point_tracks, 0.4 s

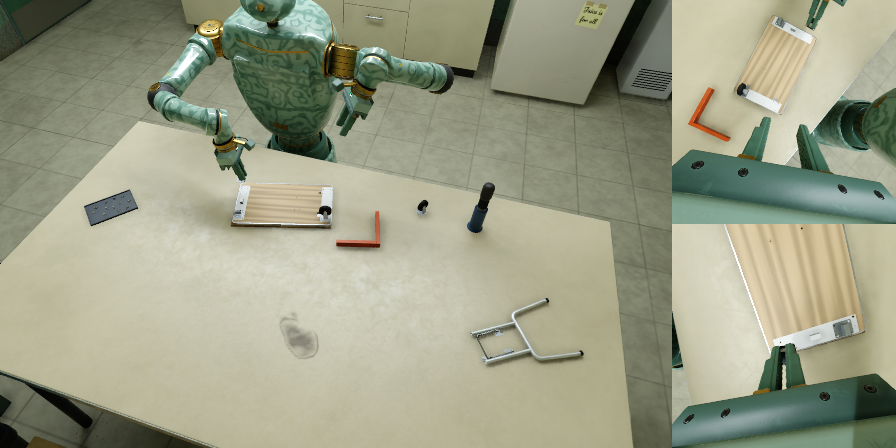R -299 -156 1457, 21 64 74, -12 77 -63, 7. L 19 -286 1350, -42 66 63, -20 -74 64, 37. Base. Camera 1854, 1 -65 -76
0: (226.6, 145.2, 1.368)
1: (242.3, 171.0, 1.465)
2: (240.2, 176.9, 1.449)
10: (359.5, 92.1, 1.275)
11: (339.3, 120.3, 1.368)
12: (343.4, 132.1, 1.332)
base: (0.000, 0.000, 0.000)

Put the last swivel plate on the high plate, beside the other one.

0: (227.9, 144.6, 1.365)
1: (242.4, 171.6, 1.460)
2: (239.3, 175.9, 1.449)
10: (359.4, 92.1, 1.274)
11: (339.2, 120.3, 1.368)
12: (343.3, 132.1, 1.332)
